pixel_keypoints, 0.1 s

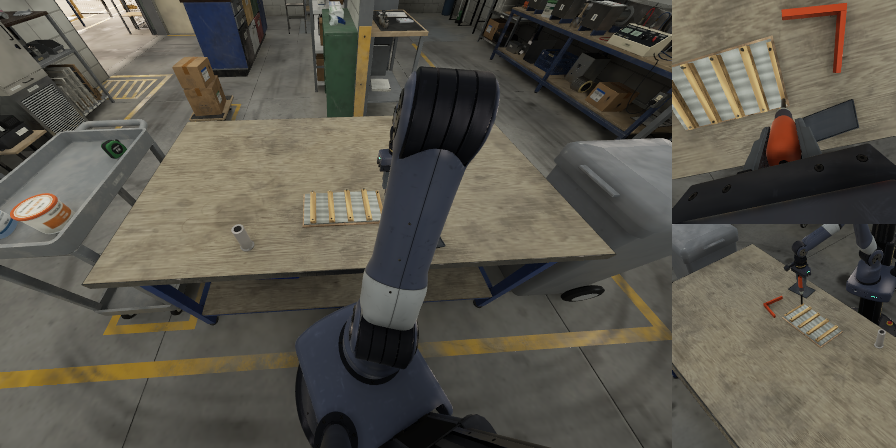R 182 -131 735, 0 62 78, 99 -9 7, 34. Base. Camera 688, 0 -61 -80

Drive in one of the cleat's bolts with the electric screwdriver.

R562393504547441503560439502 B500500500
